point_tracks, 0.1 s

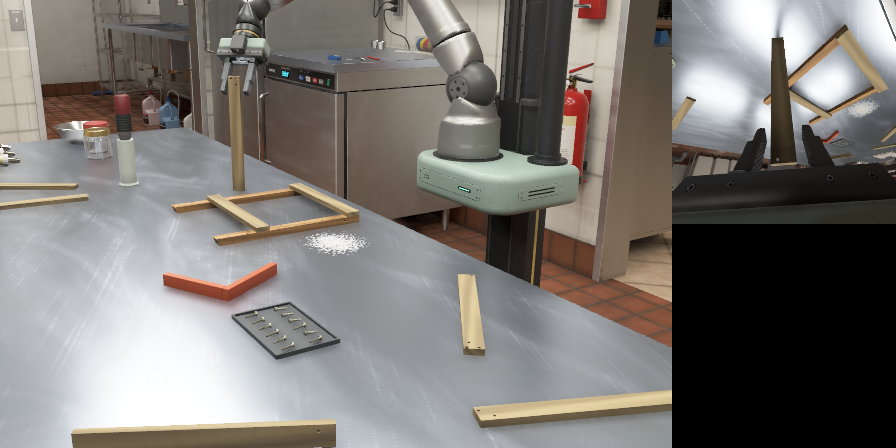R -229 -309 1708, -15 94 -30, 97 7 -25, 44. Base. Camera 455, 0 -95 -30
0: (244.8, 42.2, 1.745)
1: (221.9, 87.3, 1.716)
2: (248.0, 88.2, 1.700)
base: (0.000, 0.000, 0.000)

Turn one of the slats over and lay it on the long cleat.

0: (247.2, 47.0, 1.764)
1: (221.8, 86.9, 1.718)
2: (247.8, 87.7, 1.702)
